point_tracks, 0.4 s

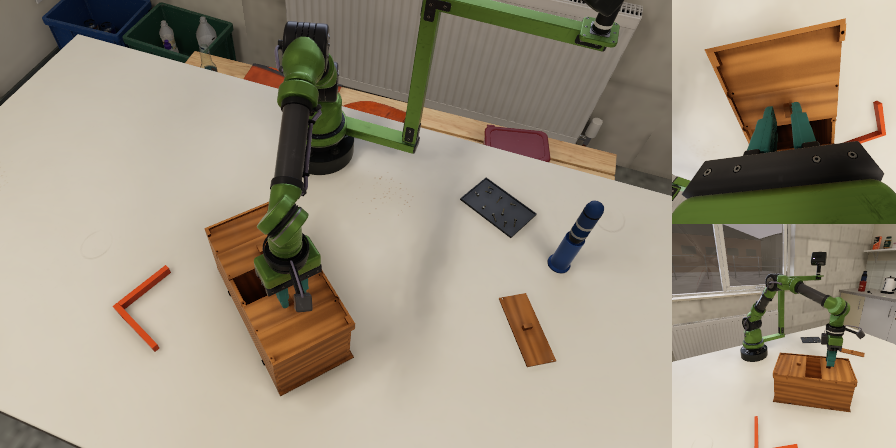R -76 120 939, -1 57 82, -87 39 -29, 24. Camera 1014, 1 -58 -82
0: (286.2, 256.5, 0.841)
1: (301.9, 287.5, 0.945)
2: (279.1, 298.5, 0.933)

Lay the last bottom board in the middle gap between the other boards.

0: (315.1, 243.7, 0.814)
1: (331.3, 274.5, 0.921)
2: (307.3, 290.7, 0.905)
